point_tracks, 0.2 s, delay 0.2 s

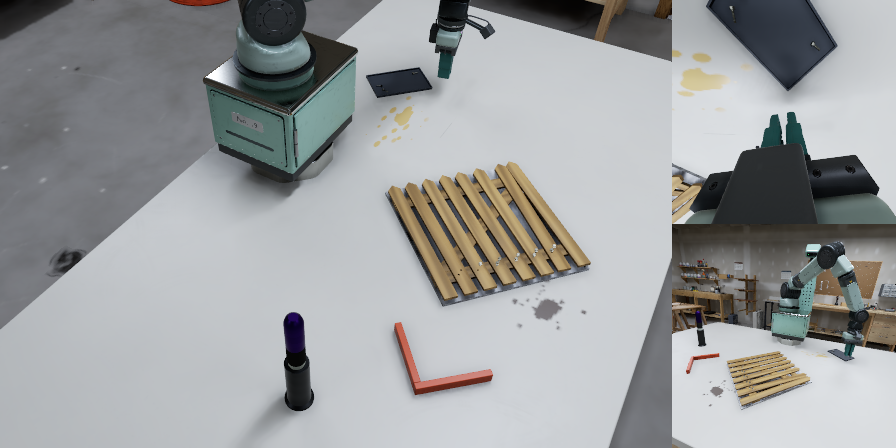R 268 -377 1597, 0 69 72, 30 -69 66, 11. Camera 958, 0 -69 -72
0: (450.2, 25.5, 1.510)
1: (442.6, 73.2, 1.587)
2: (445.0, 66.5, 1.607)

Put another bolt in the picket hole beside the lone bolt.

0: (427.0, 16.2, 1.552)
1: (423.7, 63.4, 1.628)
2: (420.3, 56.8, 1.649)
